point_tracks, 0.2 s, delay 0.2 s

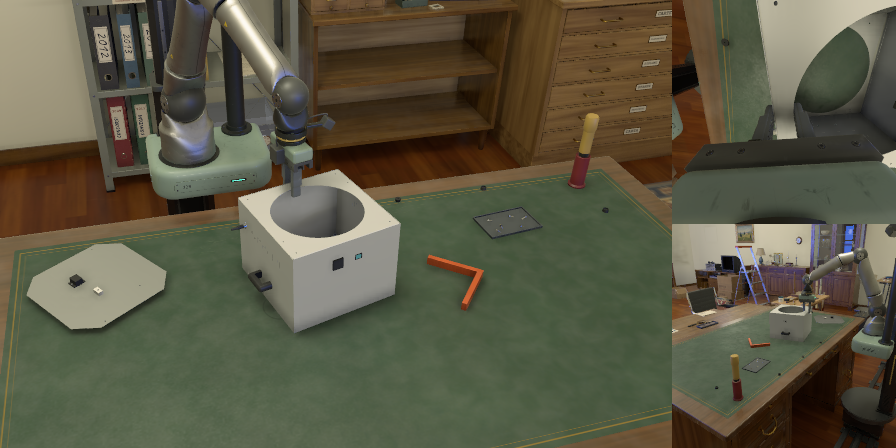R -99 -82 1653, -2 82 57, 51 50 -70, 27. Base. Camera 1065, 2 -82 -57
0: (290.2, 138.9, 1.584)
1: (285.9, 181.6, 1.669)
2: (295.8, 191.4, 1.636)
base: (0.000, 0.000, 0.000)

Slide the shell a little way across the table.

0: (287.7, 135.7, 1.589)
1: (284.7, 179.5, 1.671)
2: (292.3, 187.0, 1.645)
